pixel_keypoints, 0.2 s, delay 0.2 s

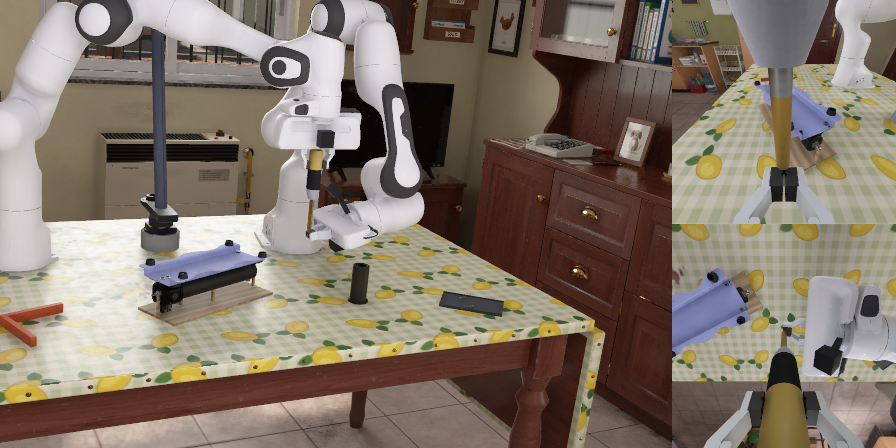R -47 -136 1886, -9 96 27, 89 -4 45, 31. L -54 24 1938, -89 24 -38, -44 -28 85, 2. Camera 699, 9 -96 -27

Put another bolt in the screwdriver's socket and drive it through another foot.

R483334502474413505482413498 L522495500473511501479516498
